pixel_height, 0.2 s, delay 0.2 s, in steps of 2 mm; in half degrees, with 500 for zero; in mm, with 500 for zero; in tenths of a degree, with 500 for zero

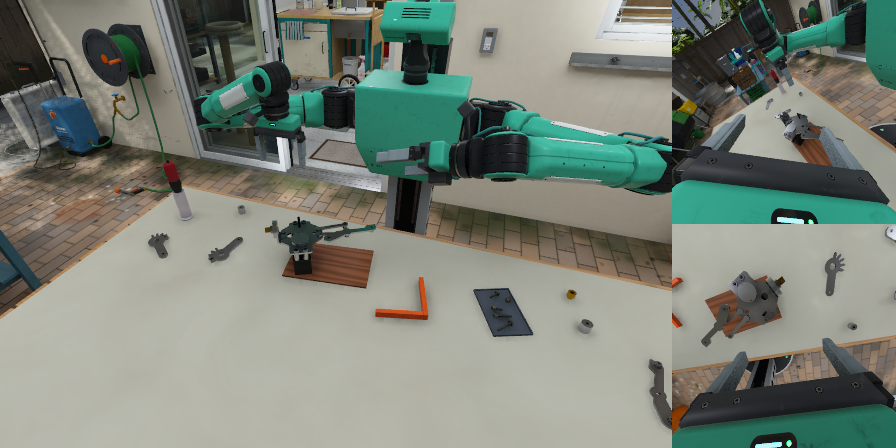R -158 444 875, 0 100 0, -93 0 37, 110. L 119 358 667, -79 33 52, 60 57 56, 110. Base. Camera 1510, -2 61 79, 100 3 0

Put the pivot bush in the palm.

R281158533500500500500 L422196543436534470500 B500500500
